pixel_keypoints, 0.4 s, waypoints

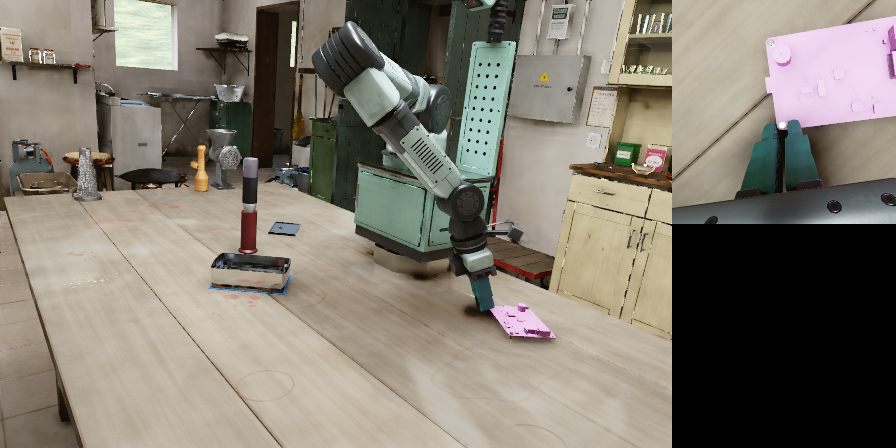R 300 156 1012, 30 91 29, 8 28 -96, 10. Camera 420, 8 -96 -27

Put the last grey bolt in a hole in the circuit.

R618508495634586486638594485
